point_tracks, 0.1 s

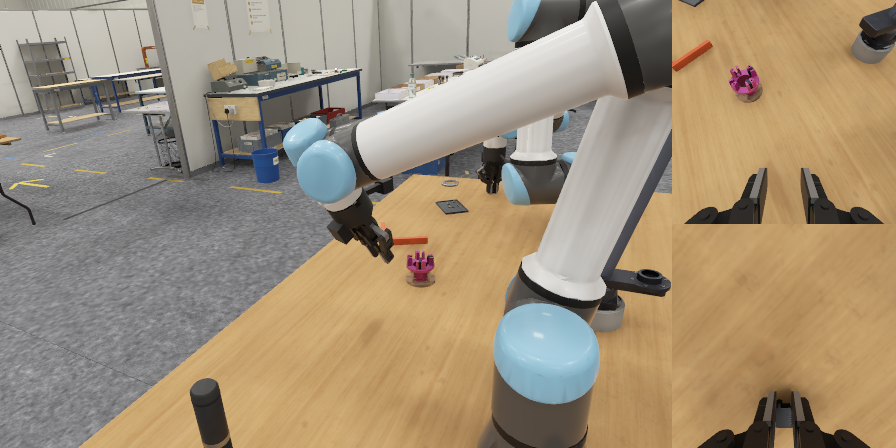R 559 -133 1642, 8 92 39, -96 18 -22, 13. L 83 49 893, 47 65 59, 59 27 -76, 31. Camera 586, -8 -92 -38
0: (493.3, 153.0, 1.595)
1: (495.7, 185.1, 1.646)
2: (487.4, 186.6, 1.639)
10: (349.7, 206.7, 0.822)
11: (386.4, 252.5, 0.874)
12: (369.3, 244.4, 0.913)

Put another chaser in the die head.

0: (492.2, 147.9, 1.578)
1: (494.0, 180.8, 1.627)
2: (487.0, 182.1, 1.619)
10: (349.8, 206.6, 0.822)
11: (386.5, 252.4, 0.874)
12: (369.3, 244.3, 0.912)
